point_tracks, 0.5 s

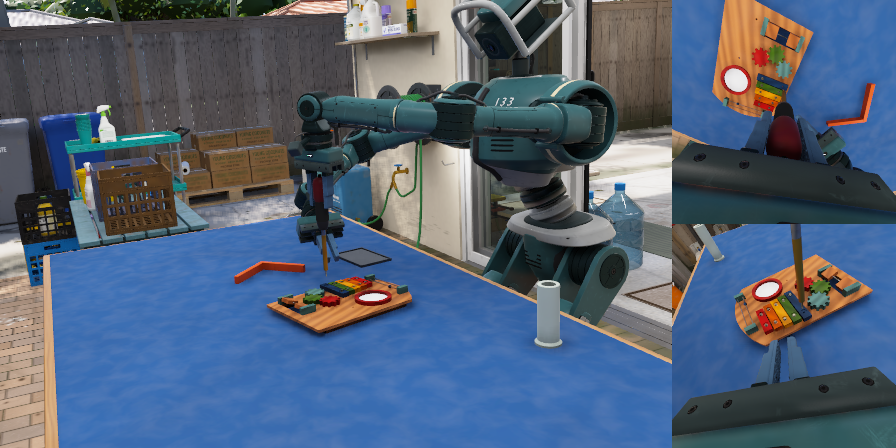R -11 77 1632, 30 71 -64, -95 14 -29, 12. L -32 -50 1501, 6 96 27, -71 -15 69, 34. Base. Camera 520, -7 -97 -23
0: (316.4, 219.8, 1.709)
1: (336.6, 254.0, 1.637)
2: (324.2, 256.0, 1.628)
10: (316.8, 146.6, 1.468)
11: (312.0, 198.8, 1.520)
12: (329.0, 202.0, 1.482)
base: (0.000, 0.000, 0.000)

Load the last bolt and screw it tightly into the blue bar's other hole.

0: (316.5, 219.8, 1.709)
1: (336.7, 253.9, 1.637)
2: (324.2, 256.0, 1.628)
10: (315.4, 153.0, 1.475)
11: (316.3, 206.3, 1.510)
12: (322.4, 207.3, 1.496)
